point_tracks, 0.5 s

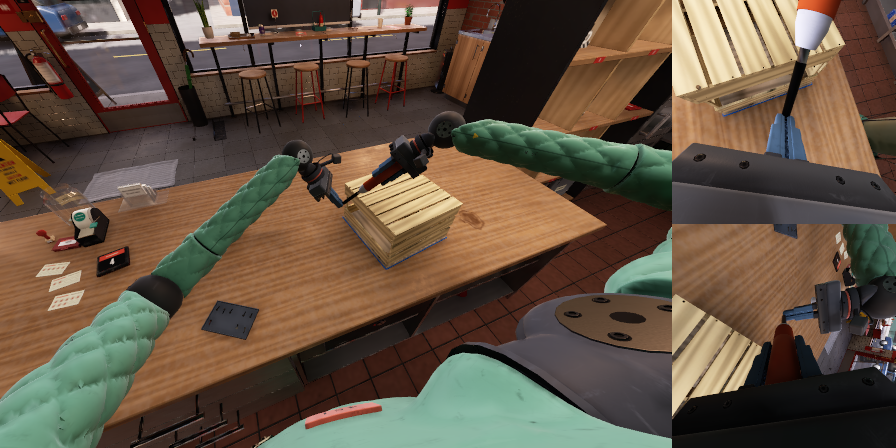R 133 -140 720, -70 46 55, -71 -52 -47, 31. L 9 -70 805, 57 60 56, -7 72 -69, 2. Base. Head -21 46. Camera 1523, 0 -69 -73
0: (414.7, 151.2, 0.655)
1: (384.6, 181.3, 0.732)
2: (374.0, 170.9, 0.708)
10: (315.6, 176.7, 0.737)
11: (337.6, 204.1, 0.797)
12: (338.0, 199.9, 0.812)
base: (0.000, 0.000, 0.000)
head: (-0.371, 0.802)

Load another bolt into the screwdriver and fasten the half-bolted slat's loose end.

0: (414.0, 152.0, 0.656)
1: (382.7, 180.7, 0.731)
2: (374.3, 172.3, 0.712)
10: (314.8, 177.0, 0.739)
11: (337.0, 204.1, 0.799)
12: (337.4, 200.0, 0.813)
